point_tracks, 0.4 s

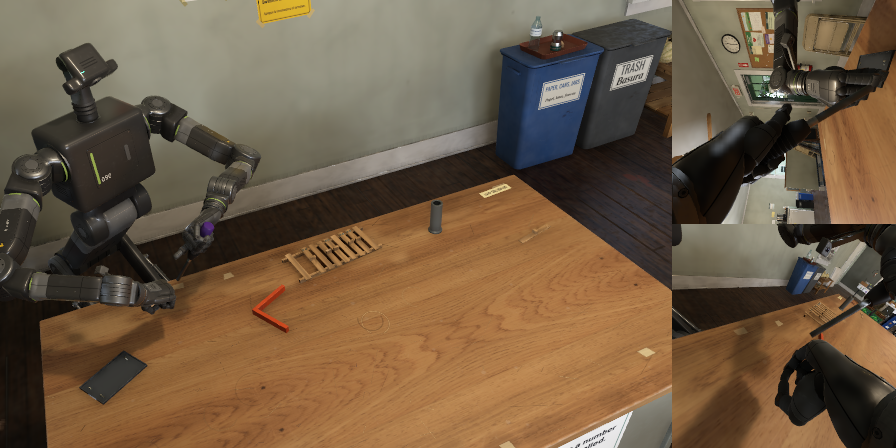R -484 233 1645, -5 68 73, 66 -52 54, 0, tips 18 40 107, 19 52 108, 7 45 63, -10 43 56, -22 42 51. L -339 94 1540, 34 89 -30, 77 -8 64, 0, tips 64 -97 79, 21 -29 72, 5 -27 62, -11 -25 57, -29 -45 74. Base. Camera 2001, -5 -80 -59
0: (152.2, 280.5, 1.558)
1: (156.7, 309.4, 1.639)
2: (162.7, 305.1, 1.650)
3: (0.018, 0.040, 0.107)
4: (0.019, 0.052, 0.108)
5: (0.007, 0.045, 0.063)
6: (-0.010, 0.043, 0.056)
7: (-0.022, 0.042, 0.051)
10: (191.7, 218.0, 1.577)
11: (207.6, 258.7, 1.547)
12: (200.5, 259.6, 1.534)
13: (0.064, -0.097, 0.079)
14: (0.021, -0.029, 0.072)
15: (0.005, -0.027, 0.062)
16: (-0.011, -0.025, 0.057)
17: (-0.029, -0.045, 0.074)
base: (0.000, 0.000, 0.000)

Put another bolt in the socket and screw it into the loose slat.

0: (146.6, 274.7, 1.569)
1: (161.5, 305.1, 1.647)
2: (166.0, 299.7, 1.658)
3: (0.020, 0.055, 0.099)
4: (0.023, 0.035, 0.092)
6: (-0.010, 0.044, 0.055)
7: (-0.022, 0.042, 0.052)
10: (191.7, 217.7, 1.576)
11: (207.6, 258.5, 1.547)
12: (200.6, 259.4, 1.534)
13: (0.064, -0.096, 0.080)
14: (0.022, -0.029, 0.069)
15: (0.005, -0.028, 0.061)
16: (-0.011, -0.026, 0.054)
